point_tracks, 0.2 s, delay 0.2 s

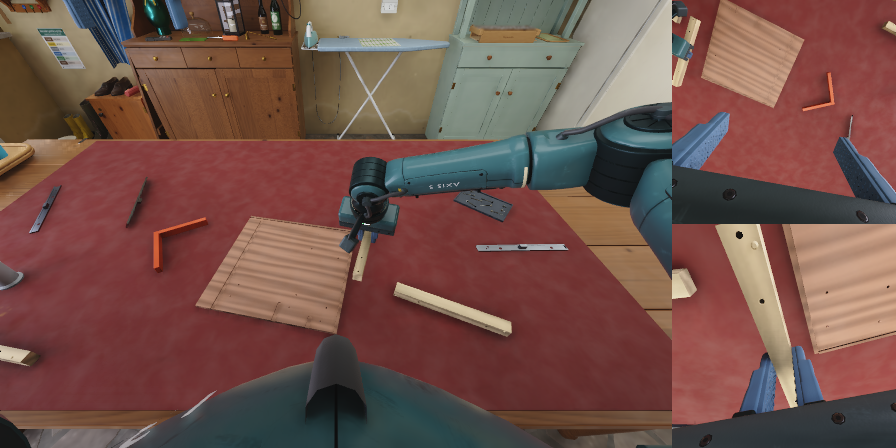R 73 28 599, 9 46 88, -96 -19 19, 18. L -258 -260 324, 0 71 71, -100 0 0, 110. Base. Head 0 45. Camera 526, 0 -71 -71
0: (367.9, 208.7, 0.493)
1: (374.8, 236.7, 0.595)
2: (358.6, 233.5, 0.602)
10: (56.4, -150.7, 0.239)
11: (76.5, 14.8, 0.324)
12: (180.9, 15.4, 0.324)
base: (0.000, 0.000, 0.000)
head: (0.000, 0.784)

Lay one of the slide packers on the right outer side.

0: (338.9, 235.0, 0.465)
1: (346.5, 258.2, 0.570)
2: (337.6, 256.7, 0.573)
10: (56.8, -149.8, 0.240)
11: (76.7, 15.2, 0.324)
12: (181.0, 15.8, 0.325)
head: (0.003, 0.784)
